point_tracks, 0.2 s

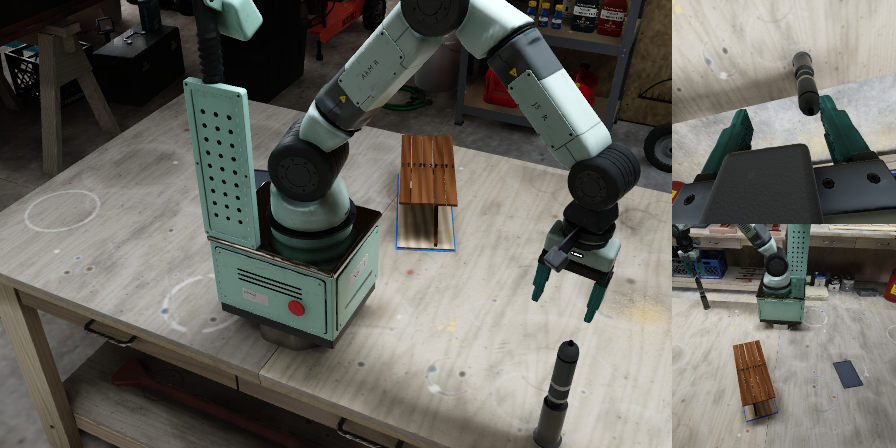R 346 116 1082, -4 80 60, 85 35 -40, 70. Camera 1003, -1 -81 -58
0: (583.4, 237.3, 1.010)
1: (534.9, 288.5, 1.100)
2: (593.1, 311.7, 1.064)

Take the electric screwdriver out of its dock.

0: (592.1, 251.6, 0.988)
1: (546.5, 304.0, 1.079)
2: (606.0, 327.8, 1.037)
